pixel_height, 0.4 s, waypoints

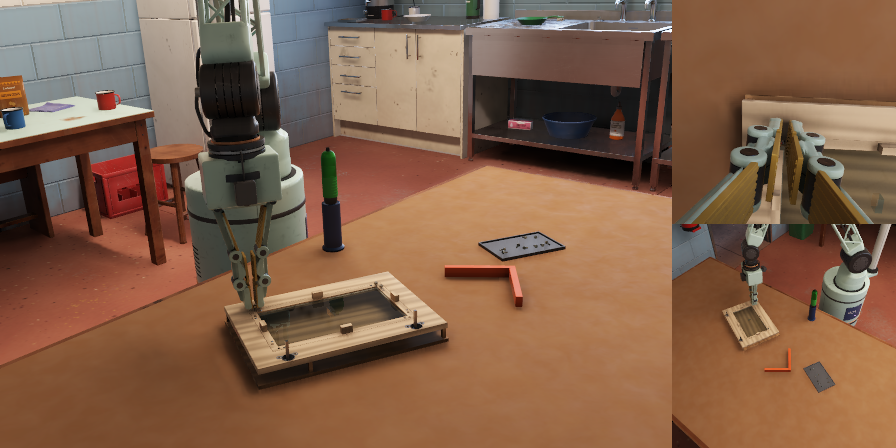R -167 512 1064, 1 100 -5, 96 0 27, 6. Base. Camera 574, -2 35 94, 100 5 0

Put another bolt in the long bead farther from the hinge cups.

R252292061501500500499 B500500500
